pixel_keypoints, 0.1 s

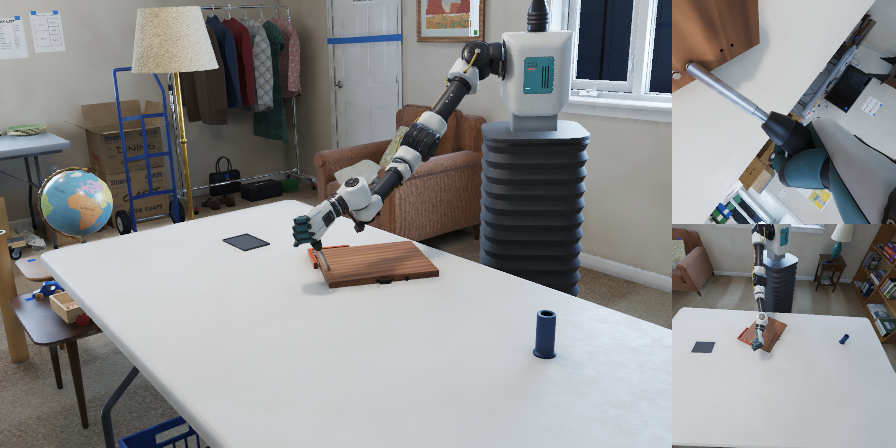R -128 34 1824, -93 26 28, -9 57 -82, 0, tips 35 64 103, 20 38 68, 6 37 67, -9 34 62, -23 34 57. Base. Camera 692, -4 -96 -29

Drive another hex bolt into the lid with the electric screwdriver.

R493499500453513500452519500t499502499i501509489m500508490r500509489l499508494 B500500500
